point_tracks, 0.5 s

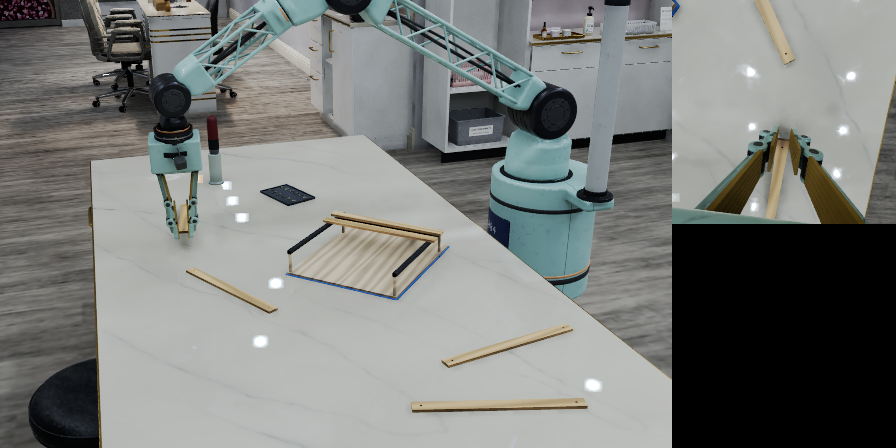R -377 8 1935, 0 89 46, -98 9 -17, 22. Base. Camera 786, -1 -93 -38
0: (177.7, 182.0, 1.880)
1: (190.8, 225.6, 1.938)
2: (173.6, 227.1, 1.931)
base: (0.000, 0.000, 0.000)

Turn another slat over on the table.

0: (178.8, 190.6, 1.898)
1: (190.3, 235.4, 1.947)
2: (176.2, 236.7, 1.941)
